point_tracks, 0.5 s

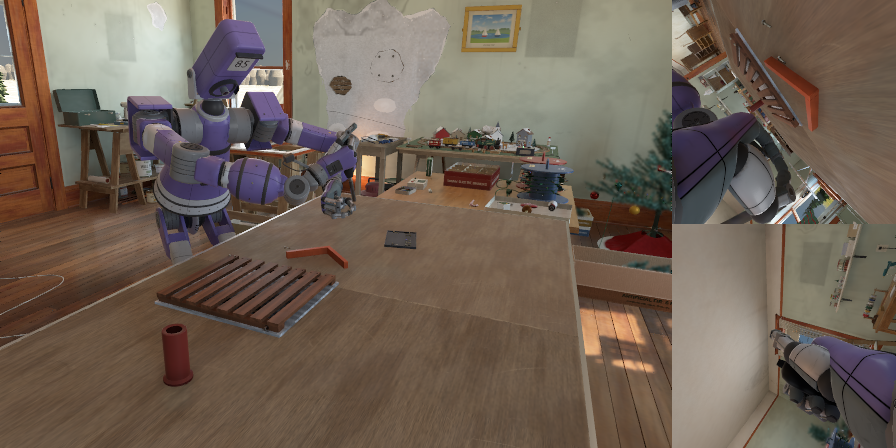R 35 -244 1303, 27 -71 65, 89 -7 -45, 0, tips 67 95 79, 21 34 77, 5 30 65, -11 30 63. L 43 -31 1337, 70 35 -62, 71 -43 56, 0, tips 19 -40 107, 19 -52 108, 7 -45 62, -10 -43 56. Base. Camera 1237, 2 -96 -29
0: (336.2, 162.3, 1.224)
1: (344.4, 136.1, 1.307)
2: (350.9, 135.0, 1.298)
3: (0.067, 0.095, 0.079)
4: (0.021, 0.034, 0.077)
5: (0.005, 0.030, 0.065)
6: (-0.011, 0.030, 0.063)
10: (321.4, 198.9, 1.412)
11: (352.4, 210.8, 1.343)
12: (347.6, 213.7, 1.332)
13: (0.019, -0.040, 0.107)
14: (0.019, -0.052, 0.108)
15: (0.007, -0.045, 0.062)
16: (-0.010, -0.043, 0.056)
base: (0.000, 0.000, 0.000)

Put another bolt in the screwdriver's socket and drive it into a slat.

0: (336.1, 161.9, 1.224)
1: (344.3, 135.9, 1.307)
2: (350.8, 134.7, 1.299)
3: (0.064, 0.096, 0.079)
4: (0.021, 0.034, 0.073)
5: (0.005, 0.032, 0.062)
6: (-0.011, 0.031, 0.063)
10: (328.0, 192.5, 1.412)
11: (358.3, 204.8, 1.340)
12: (353.3, 207.6, 1.329)
13: (0.020, -0.057, 0.094)
14: (0.023, -0.037, 0.098)
15: (0.006, -0.045, 0.063)
